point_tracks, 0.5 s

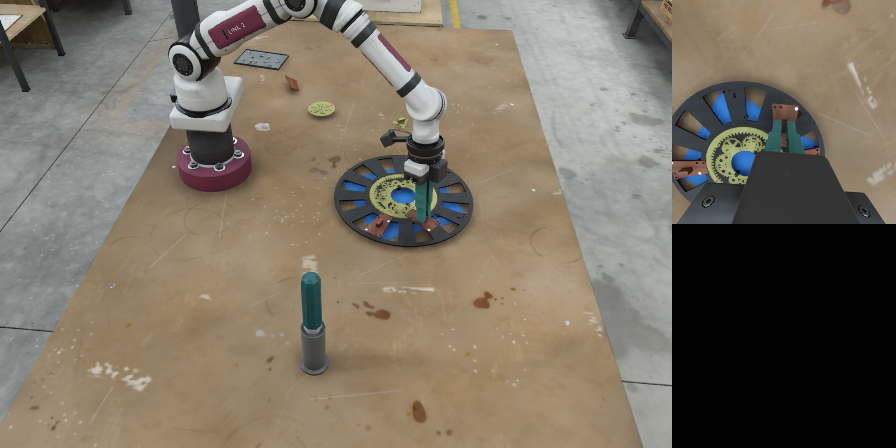R 178 -20 1103, 8 78 62, -67 50 -55, 7. Camera 1563, 0 -72 -69
0: (423.9, 162.8, 1.029)
1: (426.2, 209.7, 1.111)
2: (418.6, 216.2, 1.096)

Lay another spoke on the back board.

0: (450.9, 153.8, 1.075)
1: (451.3, 199.2, 1.157)
2: (447.5, 204.5, 1.145)
